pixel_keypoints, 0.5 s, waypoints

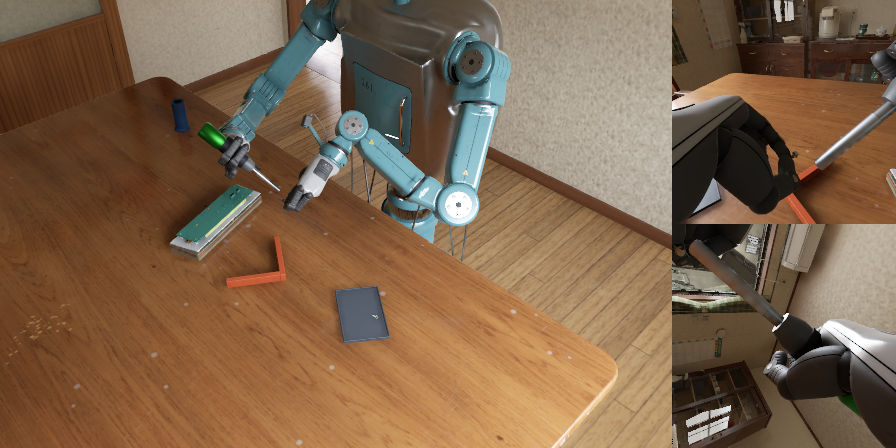R -244 -104 1359, -38 73 -58, 52 -35 -78, 0, tips 35 64 103, 20 38 67, 5 38 67. L -109 -38 1418, -62 61 49, 9 -56 82, 0, tips 18 -39 106, 19 -51 108, 6 -45 62. Base. Camera 1044, -1 -77 -64

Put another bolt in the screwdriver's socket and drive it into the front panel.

R413373501385432502389426502t499501499i502509490m500508492 L481414501450469500449477499t500496497i501504498m500501500 B500500500
